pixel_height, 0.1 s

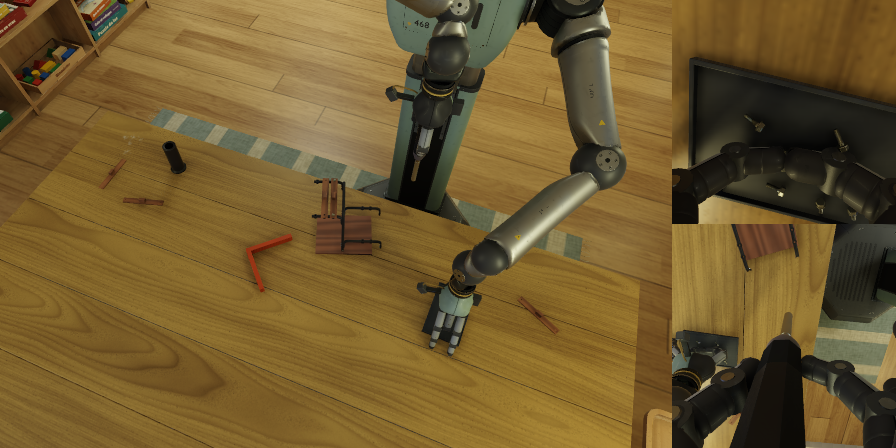R 189 767 694, -4 100 0, 20 1 98, 21, tips 0 -22 144, 23 78 145, 0 17 145, -23 78 145. L 285 1142 437, -4 99 -11, 28 12 95, 0, tips 0 9 126, 23 -83 142, 0 -6 129, -23 -90 139. Base. Camera 1143, 0 85 53, 100 0 0

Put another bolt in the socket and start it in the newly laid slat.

R421142376500500500485t500520492i500501499m500471485r500500500 L446316009500502499501t500500501i500504502m500502499r500502501 B500500500
